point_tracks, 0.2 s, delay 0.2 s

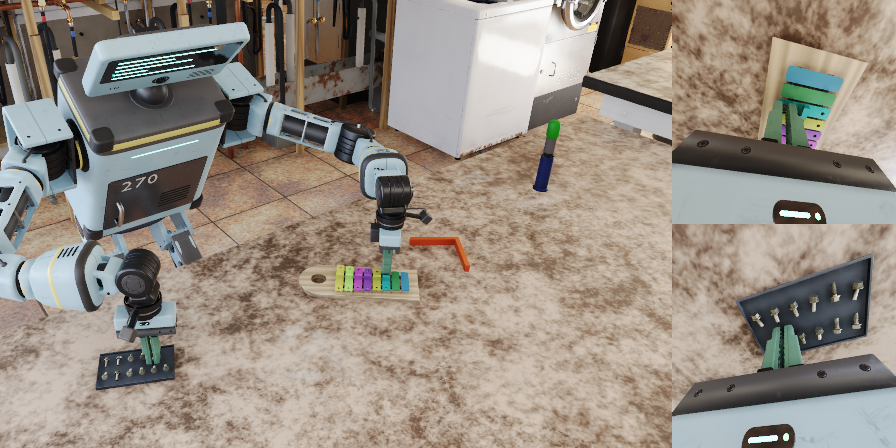R -370 268 1260, -3 85 52, -99 6 -14, 4. L 123 103 1509, -3 85 52, -6 52 -85, 7. Base. Camera 915, 3 -85 -53
0: (143.9, 309.2, 1.197)
1: (158.0, 354.9, 1.262)
2: (145.9, 356.0, 1.258)
10: (389.3, 223.1, 1.446)
11: (385.8, 268.6, 1.498)
12: (385.6, 262.2, 1.521)
base: (0.000, 0.000, 0.000)

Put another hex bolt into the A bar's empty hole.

0: (144.0, 309.1, 1.197)
1: (157.1, 354.9, 1.261)
2: (146.9, 355.8, 1.259)
10: (389.5, 223.3, 1.448)
11: (386.1, 270.6, 1.493)
12: (385.9, 260.5, 1.529)
